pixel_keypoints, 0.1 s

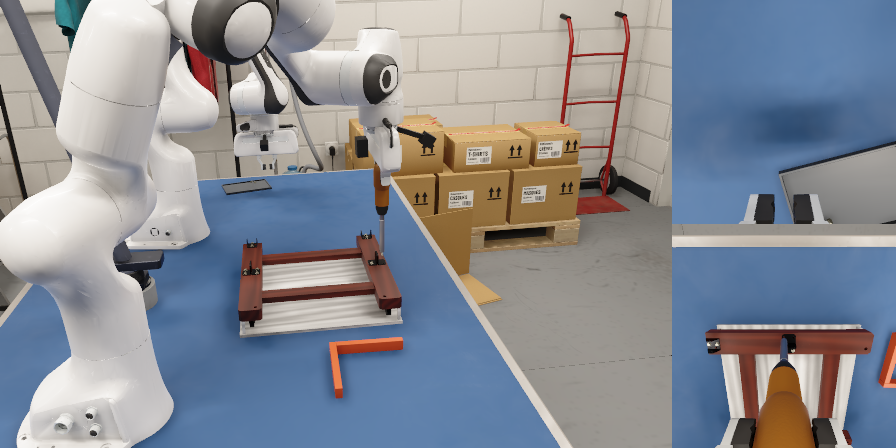R 95 -100 1204, 6 92 38, 11 37 -92, 35. L -216 -184 1872, 6 99 16, -100 6 -5, 12. Camera 618, -3 -92 -38

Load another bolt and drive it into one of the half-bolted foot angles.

R544338500545423487546427514 L420356511418411519428410519
